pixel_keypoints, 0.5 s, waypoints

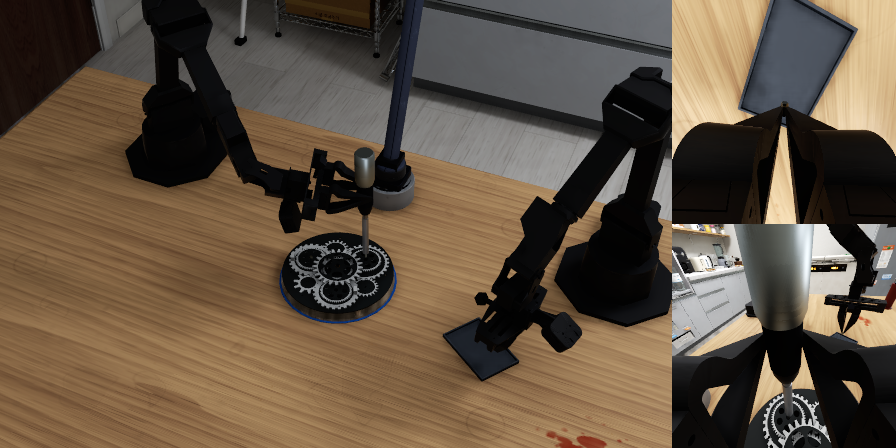R 51 -52 1582, 98 19 4, -10 68 -73, 29. L 271 205 1525, -6 69 72, 65 -52 56, 2. Camera 1231, -1 -73 -68

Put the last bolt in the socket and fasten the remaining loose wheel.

R460433500529441499527465501 L675611498663675497658684499
